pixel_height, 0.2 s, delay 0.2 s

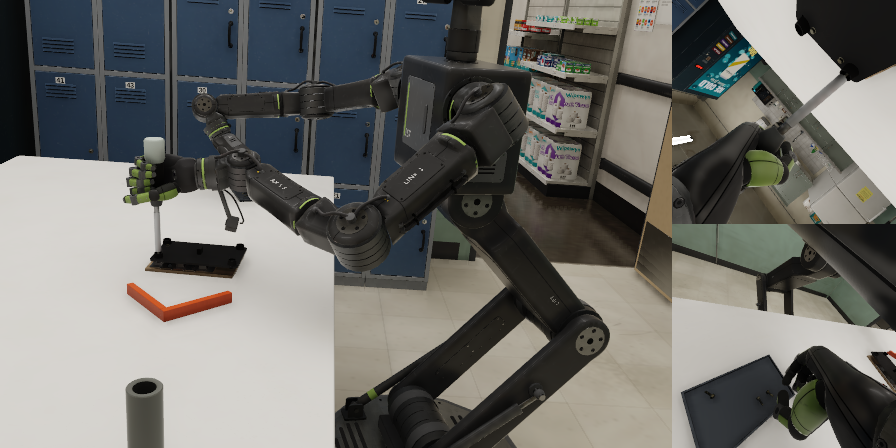R -213 467 1705, 11 99 13, 79 0 -61, 0, tips 17 36 106, 19 58 108, 6 44 74, -10 40 66, -22 39 59. L -361 343 1141, -73 5 -68, 67 -13 -73, 0, tips 35 -65 102, 20 -38 68, 5 -37 68, -9 -32 64, -22 -30 62. Base. Camera 507, 2 31 95, 100 -7 0

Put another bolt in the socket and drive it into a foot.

R243182041500500500501t500501500i500499500m500500499r500500500l500501500 L121191164500500500500t499497498i502493487m499494489r499489489l500489486 B500500500
